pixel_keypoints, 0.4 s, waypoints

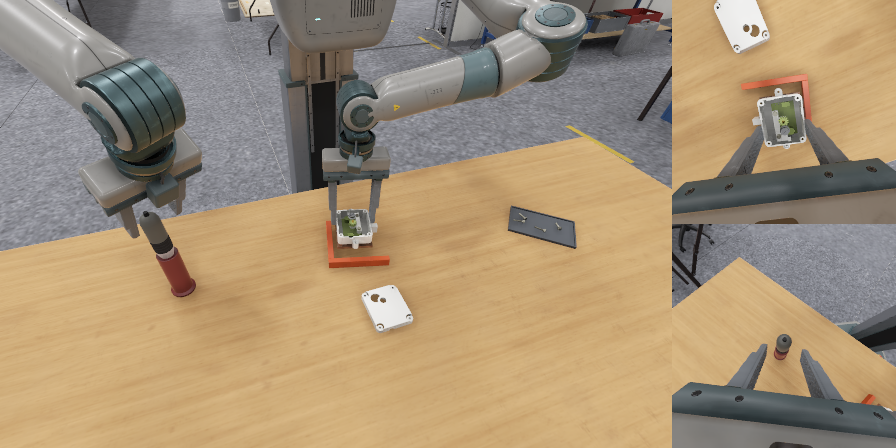R -290 -11 552, -37 40 84, 66 -52 54, 62. L 38 -16 779, 0 73 68, -100 4 -5, 74. Base. Camera 589, 0 -73 -69

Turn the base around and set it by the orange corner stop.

R312431500 L518426507497492507534490506 B500500500
